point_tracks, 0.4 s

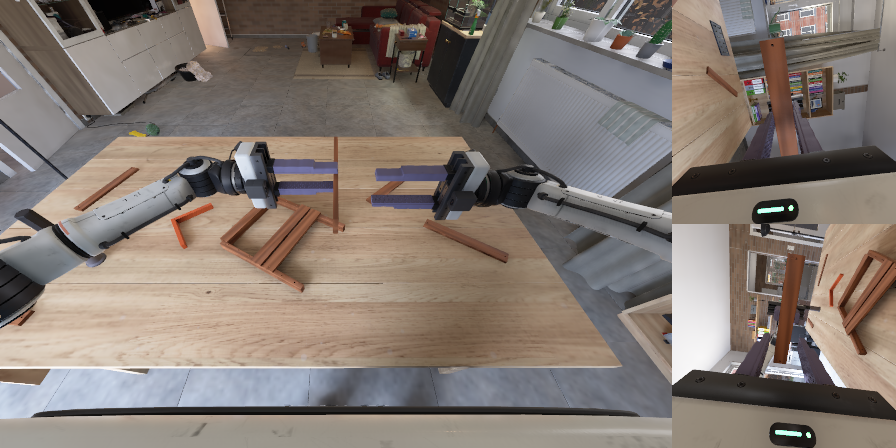R 82 -66 418, -100 0 0, 0 64 76, 52. L -8 -91 441, 100 0 -1, -1 -65 -76, 35. Base. Head 0 50. Camera 578, 0 -64 -77
0: (443.2, 187.5, 0.418)
1: (382.0, 171.7, 0.390)
2: (376.2, 201.3, 0.445)
10: (270.1, 176.7, 0.442)
11: (330.6, 164.8, 0.420)
12: (331.1, 187.3, 0.462)
base: (0.000, 0.000, 0.000)
head: (-0.001, 0.873)

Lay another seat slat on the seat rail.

0: (449.7, 187.9, 0.427)
1: (388.7, 178.6, 0.402)
2: (384.3, 204.4, 0.460)
10: (270.0, 176.7, 0.442)
11: (330.6, 166.9, 0.424)
12: (331.1, 185.3, 0.458)
